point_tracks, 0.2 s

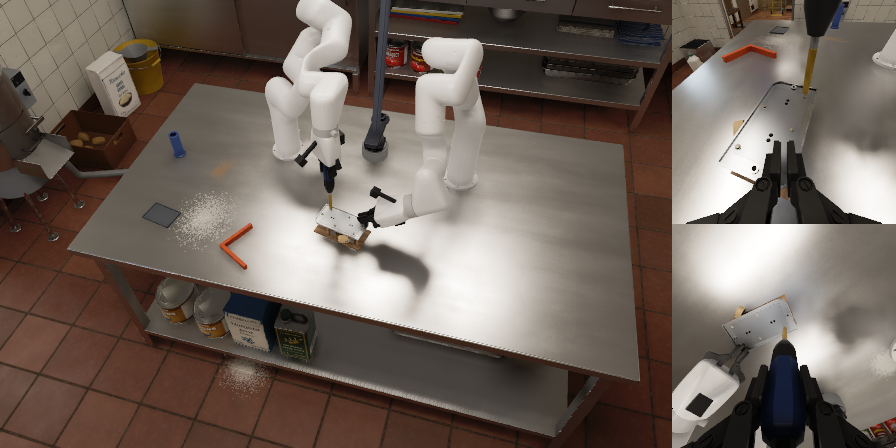R -24 -172 1663, 4 66 75, -58 -60 55, 32. L 97 -22 1753, -85 21 48, 18 -75 64, 6. Camera 2156, -4 -65 -76
0: (325.1, 137.0, 1.572)
1: (332.0, 171.8, 1.649)
2: (322.3, 162.7, 1.677)
10: (398.2, 208.0, 1.695)
11: (365.3, 213.4, 1.761)
12: (364.2, 219.3, 1.744)

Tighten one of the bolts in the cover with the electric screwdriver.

0: (325.2, 137.8, 1.575)
1: (329.1, 169.7, 1.660)
2: (325.3, 166.1, 1.671)
10: (398.3, 208.1, 1.696)
11: (365.5, 213.2, 1.763)
12: (364.2, 219.6, 1.745)
